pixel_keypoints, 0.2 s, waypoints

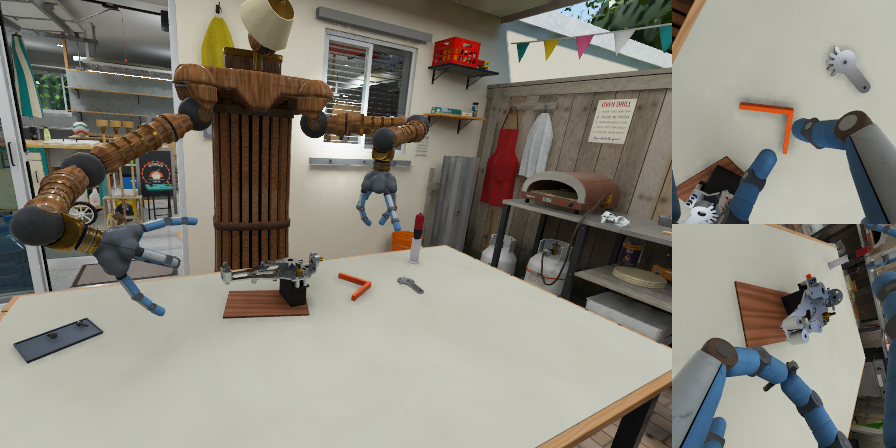R -407 104 848, 65 36 67, 73 -5 -68, 0, tips 0 -9 162, 119 0 176, 0 9 162, -118 0 176. L 142 -11 1192, -7 96 27, 93 -3 37, 31, tips 0 25 179, 146 0 158, 0 -25 179, -146 0 158. Base. Camera 540, 7 -96 -27

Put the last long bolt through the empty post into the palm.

R302538508350553511354554504t500503498i501500500m500495497 L550443516552491516540491517t500500500i500500500m500500500r500500500 B500500500
